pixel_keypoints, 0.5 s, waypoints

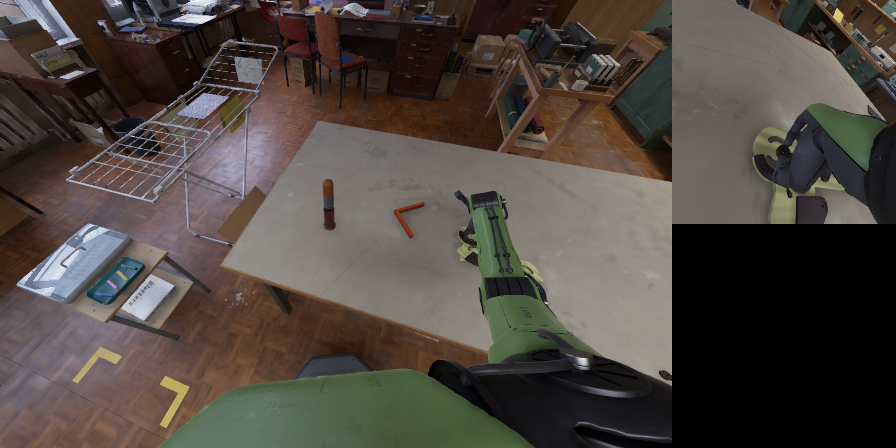R 491 33 808, -6 64 77, 93 -25 28, 8, tips 18 31 107, 18 63 107, 6 45 64, -10 43 57. Base. Head -5 54. Camera 1467, 0 -59 -81

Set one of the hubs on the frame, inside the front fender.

R656484522633516523637514519t500504498i501496498m500500500r500499500 B500500500
